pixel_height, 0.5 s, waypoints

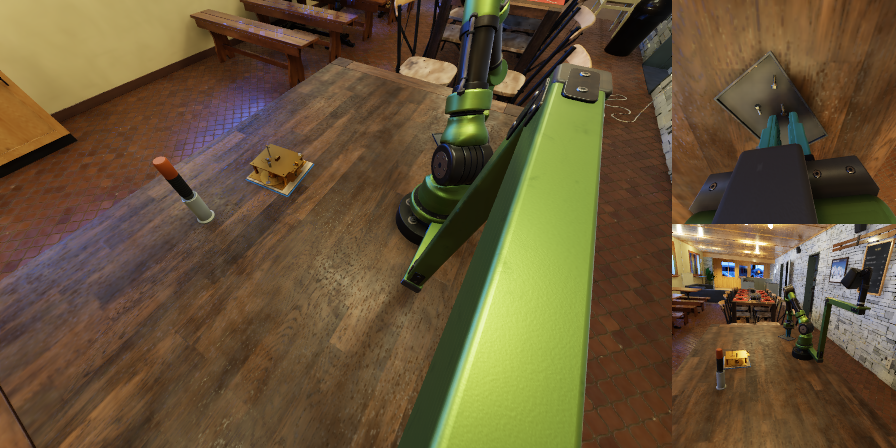R 433 508 690, -1 100 -2, 93 0 -36, 16. Camera 534, 0 83 55, 100 0 0

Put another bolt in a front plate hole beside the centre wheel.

R455143015500500500500
